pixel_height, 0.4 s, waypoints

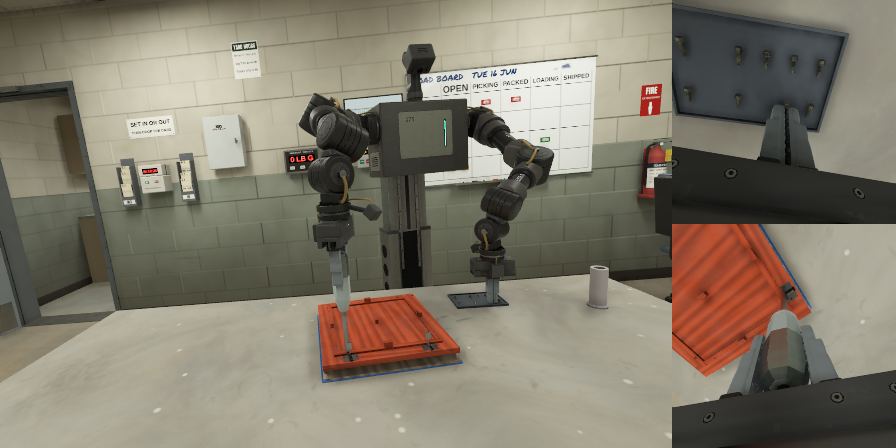R -10 213 627, 1 100 0, -27 0 -96, 34. L 427 407 881, 0 100 0, 99 0 -13, 2. Base. Camera 428, -1 16 99, 100 9 0

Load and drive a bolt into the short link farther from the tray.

R340277209499500500490 L490288050496522507501 B500500500
